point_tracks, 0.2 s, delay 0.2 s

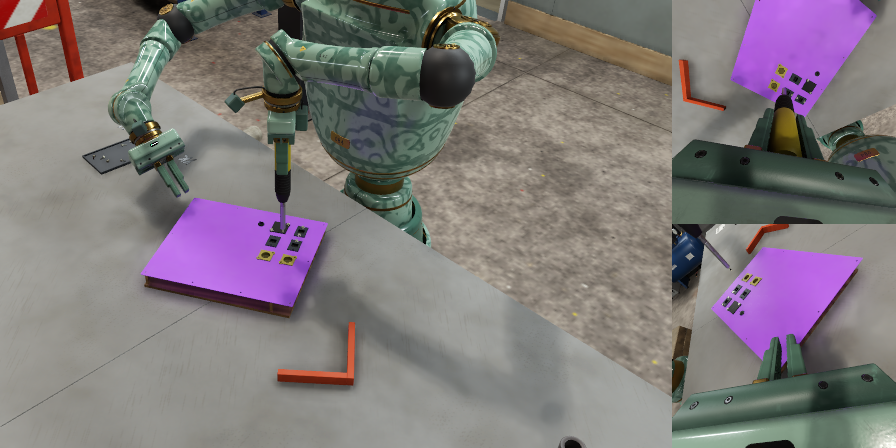R -334 -75 1493, 54 84 -6, -81 49 -33, 9. L -99 -114 1295, -4 79 62, -2 -62 79, 30. Base. Camera 972, 4 -78 -63
0: (150.0, 141.5, 1.500)
1: (185.2, 184.8, 1.498)
2: (173.2, 191.3, 1.488)
10: (281.3, 104.1, 1.220)
11: (282.4, 154.3, 1.314)
12: (281.2, 169.0, 1.275)
base: (0.000, 0.000, 0.000)

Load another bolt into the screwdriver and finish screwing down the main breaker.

0: (130.9, 120.6, 1.525)
1: (161.2, 168.0, 1.548)
2: (148.7, 173.4, 1.543)
10: (289.3, 117.8, 1.241)
11: (290.1, 167.6, 1.331)
12: (289.4, 179.6, 1.300)
